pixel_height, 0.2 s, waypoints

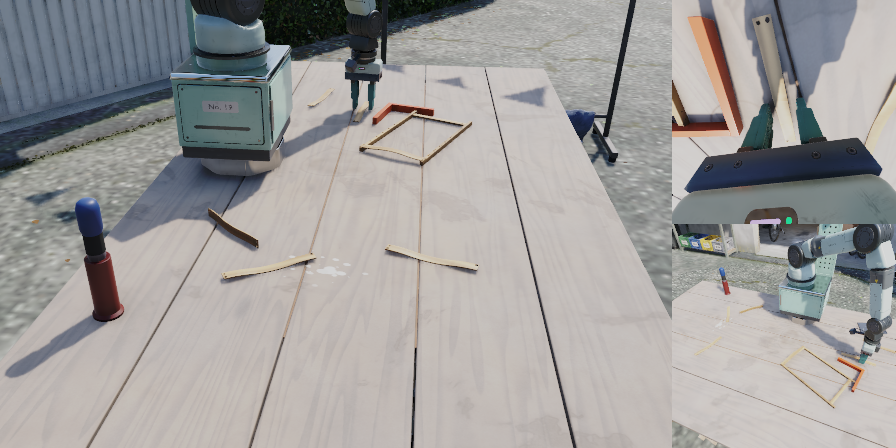R 75 617 1810, 0 100 0, -97 0 25, 35. Camera 634, 0 48 88, 100 0 0

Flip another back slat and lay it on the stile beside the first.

R360107015500500500500
